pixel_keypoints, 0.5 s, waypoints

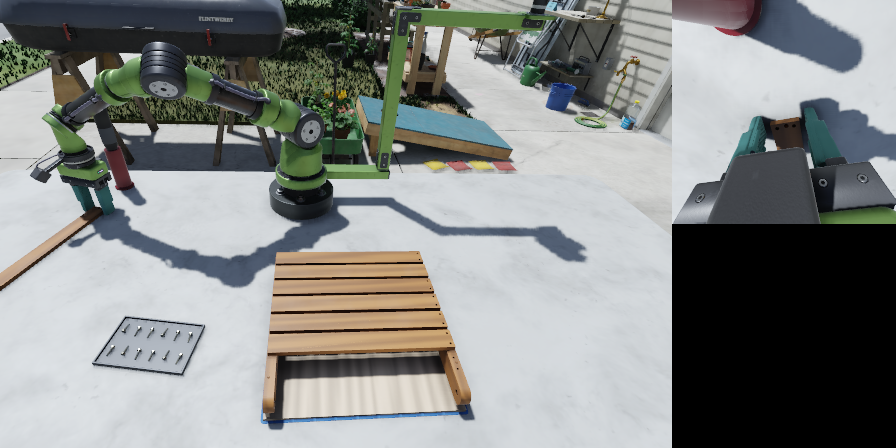R -593 -44 914, -5 80 60, 97 18 -16, 48. Camera 551, 5 -80 -60

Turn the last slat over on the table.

R246408500252469499274476501
